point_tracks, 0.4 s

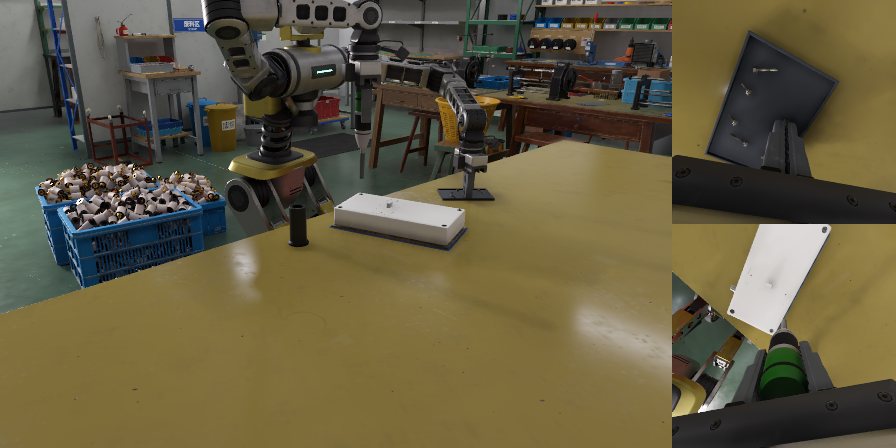R 61 -244 1213, 0 93 36, 22 36 -91, 37. L 377 -89 1552, 1 93 36, 24 35 -91, 2. Base. Camera 490, 0 -93 -36
0: (363.0, 58.5, 1.169)
1: (358.9, 112.2, 1.239)
2: (365.6, 116.5, 1.187)
10: (470.0, 150.8, 1.510)
11: (468.3, 192.9, 1.543)
12: (464.8, 190.7, 1.562)
base: (0.000, 0.000, 0.000)

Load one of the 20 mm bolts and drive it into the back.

0: (383.2, 57.5, 1.212)
1: (378.0, 109.9, 1.276)
2: (385.4, 113.1, 1.235)
10: (474.3, 137.8, 1.502)
11: (467.9, 180.7, 1.529)
12: (466.0, 179.0, 1.548)
